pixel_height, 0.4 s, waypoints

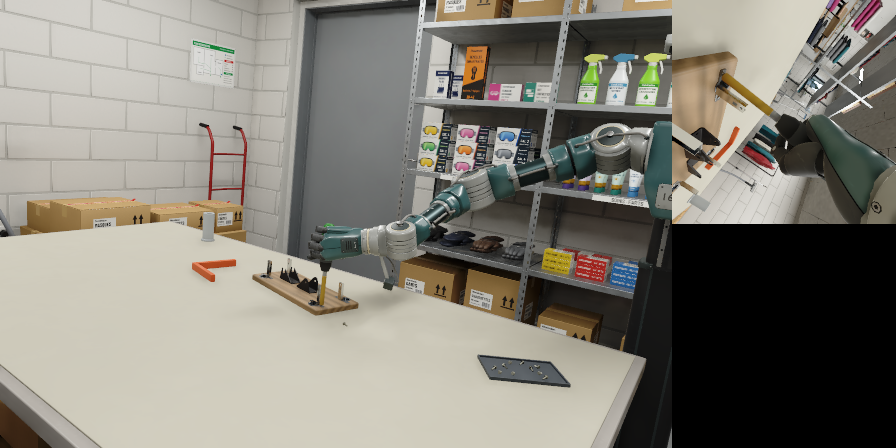R -34 277 1214, -66 12 74, -73 9 -68, 0, tips 35 64 103, 20 38 67, 6 36 68, -9 33 63, -22 31 60. Base. Camera 420, 2 18 98, 100 -9 0

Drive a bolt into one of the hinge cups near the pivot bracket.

R311247139501500500500t499501499i500508488m500508494r499511492l501508487
